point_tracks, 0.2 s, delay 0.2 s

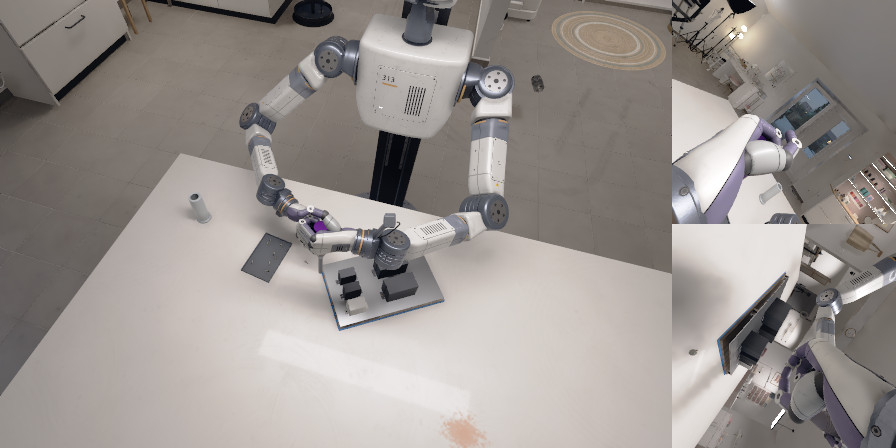R -52 71 1044, 18 91 -37, 98 -14 13, 0, tips 18 41 106, 19 54 107, 7 44 67, -10 42 59, -21 41 54. L -80 -27 851, -68 -66 33, 72 -50 49, 0, tips 43 -65 100, 20 -39 76, 5 -39 75, -10 -36 73, -26 -39 72. Base. Camera 1784, 2 -56 -83
0: (309.5, 209.7, 1.088)
1: (312.6, 249.3, 1.043)
2: (319.7, 248.2, 1.045)
3: (0.018, 0.041, 0.106)
4: (0.019, 0.054, 0.107)
5: (0.007, 0.044, 0.067)
6: (-0.010, 0.042, 0.059)
7: (-0.021, 0.041, 0.054)
10: (335.9, 247.0, 0.812)
11: (303.0, 208.7, 0.856)
12: (296.2, 213.0, 0.846)
13: (0.043, -0.065, 0.100)
14: (0.020, -0.039, 0.076)
15: (0.005, -0.039, 0.075)
16: (-0.010, -0.036, 0.073)
17: (-0.026, -0.039, 0.072)
base: (0.000, 0.000, 0.000)

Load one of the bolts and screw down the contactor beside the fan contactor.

0: (314.1, 220.8, 1.073)
1: (325.3, 260.5, 1.033)
2: (332.1, 258.2, 1.038)
3: (0.019, 0.042, 0.106)
4: (0.020, 0.051, 0.105)
10: (336.1, 246.5, 0.811)
11: (303.1, 208.4, 0.855)
12: (296.3, 212.7, 0.846)
13: (0.034, -0.066, 0.101)
14: (0.021, -0.042, 0.053)
15: (0.007, -0.041, 0.052)
16: (-0.008, -0.042, 0.046)
17: (-0.024, -0.040, 0.045)
